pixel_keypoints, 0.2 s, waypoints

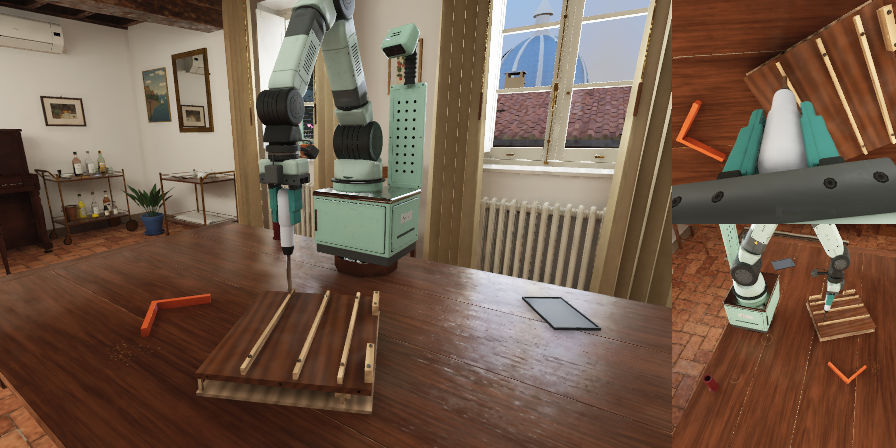R -105 -15 776, 2 96 26, 89 10 -45, 34. Camera 406, -1 -97 -24

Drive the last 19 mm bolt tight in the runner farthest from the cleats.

R447407502447490493455491512
